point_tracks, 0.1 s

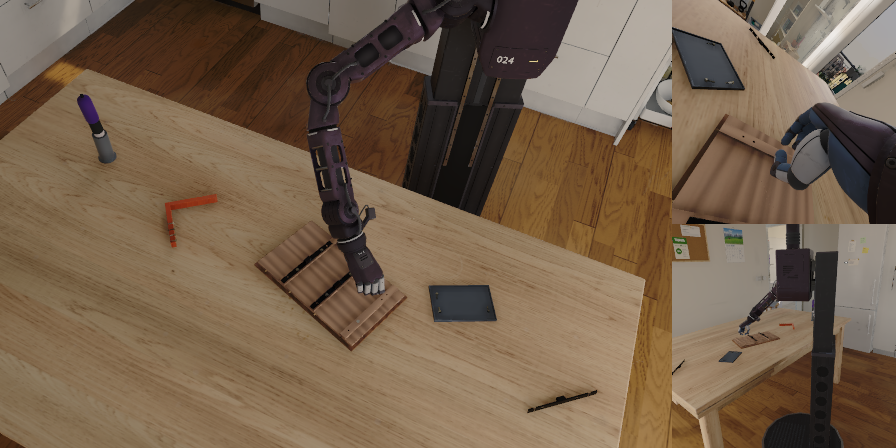R 77 145 1344, 2 68 74, 56 60 -57, 2, tips 14 29 90, 15 50 92, 6 37 62, -8 34 55, -18 33 50. Base. Camera 1208, 6 -62 -79
0: (370.4, 253.1, 1.255)
1: (366.2, 283.7, 1.350)
2: (372.0, 290.2, 1.337)
3: (0.014, 0.029, 0.090)
4: (0.015, 0.050, 0.092)
5: (0.006, 0.037, 0.062)
6: (-0.008, 0.034, 0.055)
7: (-0.018, 0.033, 0.050)
base: (0.000, 0.000, 0.000)

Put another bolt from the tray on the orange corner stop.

0: (395.6, 256.8, 1.257)
1: (387.7, 285.1, 1.355)
2: (395.6, 290.4, 1.346)
3: (0.015, 0.029, 0.090)
5: (0.006, 0.036, 0.062)
6: (-0.009, 0.034, 0.055)
